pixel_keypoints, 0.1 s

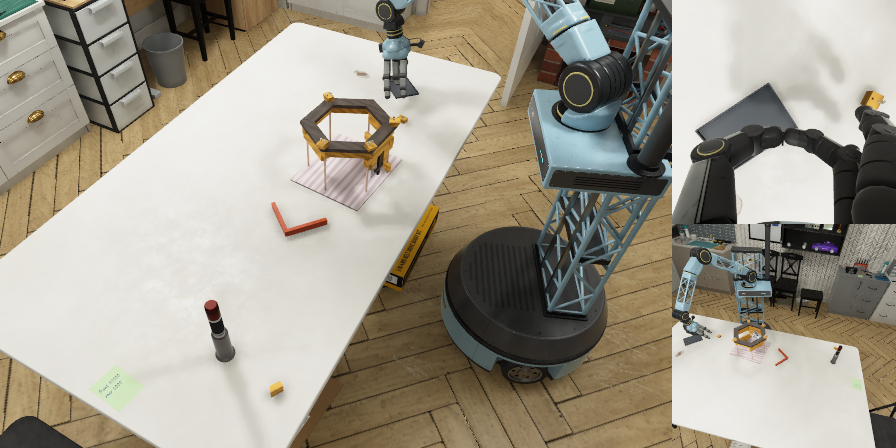R 247 -538 1992, 21 76 61, -31 65 -70, 0, tips 0 -13 158, 30 100 174, 0 10 160, -30 101 174. Base. Camera 1154, 0 -68 -73

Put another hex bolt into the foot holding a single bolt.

R557242496566287489562290490t500503498i500500500m500494497r500500500 B500500500
